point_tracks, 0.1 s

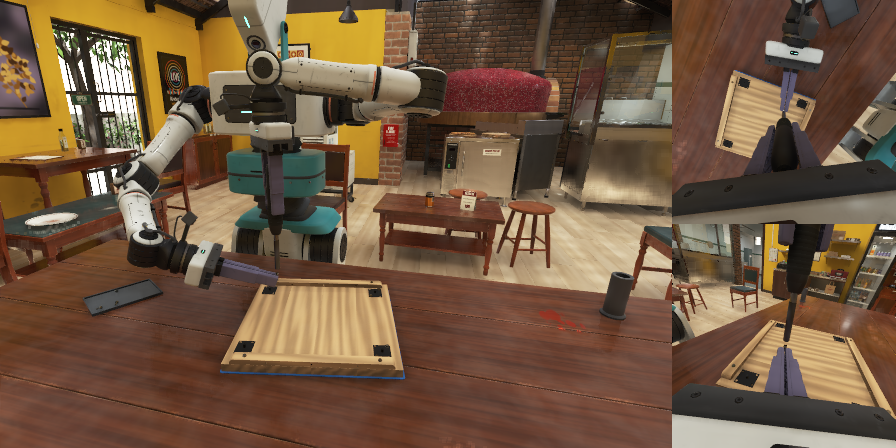R -140 120 798, 93 27 24, 15 31 -94, 2. L -125 -36 750, 1 95 32, -44 -28 86, 30. Base. Camera 440, 1 -95 -31
0: (214.7, 264.7, 0.770)
1: (270.7, 276.0, 0.808)
2: (270.5, 280.5, 0.788)
10: (269.6, 145.5, 0.712)
11: (270.3, 202.5, 0.771)
12: (277.5, 208.3, 0.729)
base: (0.000, 0.000, 0.000)

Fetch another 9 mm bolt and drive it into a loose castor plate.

0: (214.7, 264.8, 0.770)
1: (270.7, 276.1, 0.808)
2: (270.5, 280.4, 0.789)
10: (269.0, 151.3, 0.715)
11: (272.0, 209.4, 0.761)
12: (274.8, 211.8, 0.744)
